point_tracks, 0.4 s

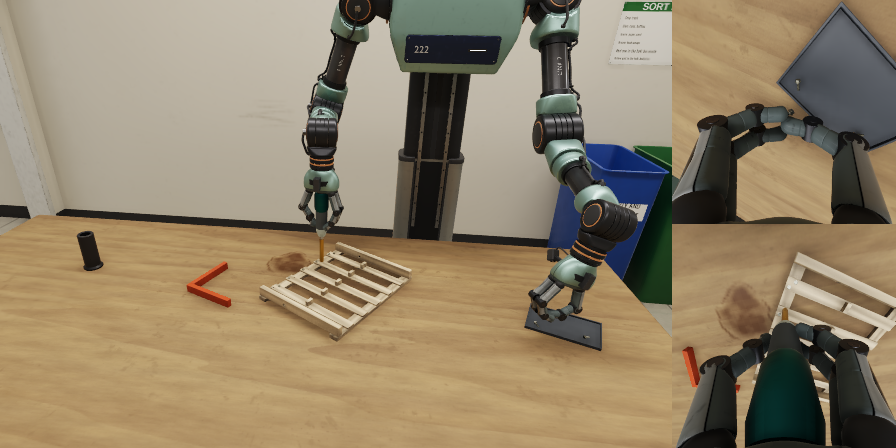R -39 -4 1112, -3 91 41, 96 13 -23, 21, tips 0 -20 145, 12 20 146, -12 17 146. L 442 199 900, -32 88 36, 94 24 26, 0, tips 0 6 128, 12 -5 129, -12 -4 129. Base. Camera 605, 1 -90 -43
0: (320.5, 177.4, 1.063)
1: (312.4, 220.5, 1.117)
2: (327.4, 222.5, 1.107)
3: (0.000, -0.020, 0.145)
4: (0.012, 0.020, 0.146)
5: (-0.012, 0.017, 0.146)
10: (575.5, 269.9, 0.857)
11: (549.4, 318.5, 0.902)
12: (541.7, 316.8, 0.897)
13: (0.000, 0.006, 0.128)
14: (0.012, -0.005, 0.129)
15: (-0.012, -0.004, 0.129)
base: (0.000, 0.000, 0.000)

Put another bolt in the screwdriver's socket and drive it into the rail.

0: (320.3, 179.1, 1.065)
1: (315.0, 222.3, 1.118)
2: (324.6, 223.6, 1.112)
3: (0.000, 0.005, 0.134)
4: (0.012, 0.000, 0.138)
5: (-0.012, 0.001, 0.140)
10: (560.8, 268.8, 0.855)
11: (525.4, 311.9, 0.908)
12: (522.3, 313.3, 0.893)
13: (0.000, 0.004, 0.127)
14: (0.012, -0.004, 0.129)
15: (-0.012, -0.003, 0.129)
